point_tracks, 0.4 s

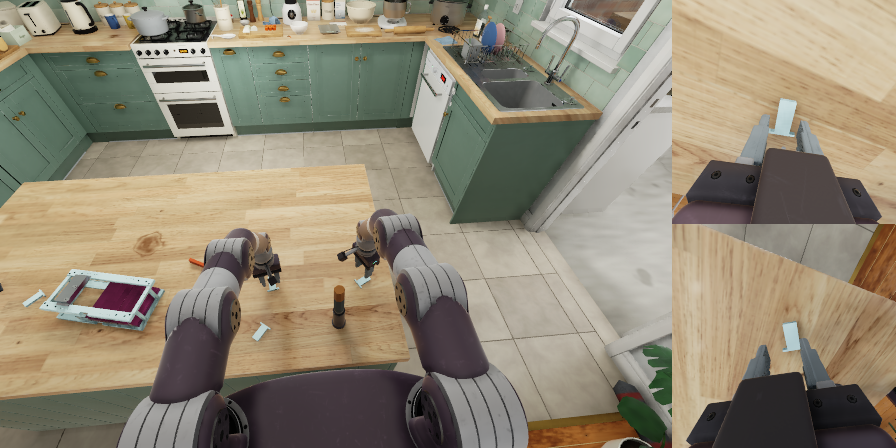R 100 163 1044, 0 65 76, 56 63 -54, 44. L -238 205 1049, 0 65 76, 96 -22 18, 41. Base. Camera 967, 0 -64 -76
0: (365.1, 248.9, 0.953)
1: (357.3, 261.7, 1.062)
2: (368.0, 274.4, 1.027)
10: (263.5, 261.0, 0.958)
11: (278.0, 277.1, 1.055)
12: (261.4, 281.2, 1.044)
base: (0.000, 0.000, 0.000)

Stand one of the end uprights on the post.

0: (365.1, 248.8, 0.953)
1: (357.3, 261.7, 1.062)
2: (368.0, 274.4, 1.027)
10: (264.4, 263.0, 0.965)
11: (278.4, 278.9, 1.061)
12: (262.7, 282.9, 1.051)
